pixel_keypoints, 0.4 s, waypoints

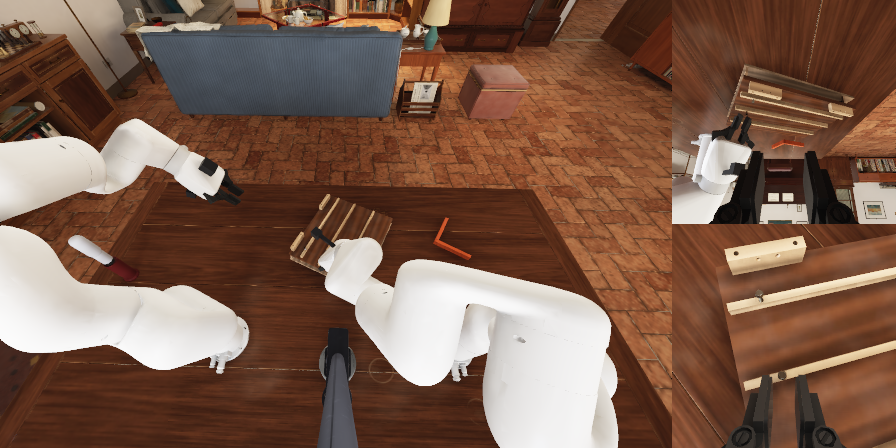R -27 108 806, -37 15 92, 66 -65 37, 17. L -312 -90 744, 64 47 61, 3 -81 59, 30. Camera 799, 0 -59 -81

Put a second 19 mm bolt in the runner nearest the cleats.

R513520496497535500506525499 L358419500399445500394463500
